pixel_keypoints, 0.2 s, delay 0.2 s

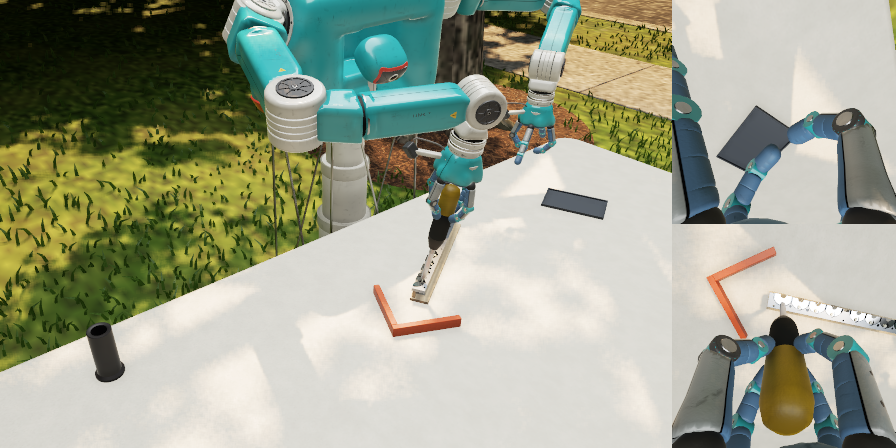R 197 -25 1045, -14 79 60, 81 -26 53, 26, tips 0 -19 123, 21 0 122, 0 21 123, -19 0 123. L 479 -178 1433, 0 85 53, -83 -30 47, 13, tips 0 13 111, 96 0 109, 0 -13 111, -96 0 109. Base. Camera 734, 0 -85 -53

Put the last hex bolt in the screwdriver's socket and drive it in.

R625396502601484506614478498t500524486i467493478m501468479r532493479 L700322500684388501700393499t500501501i502500498m500499500r500500500 B500500500
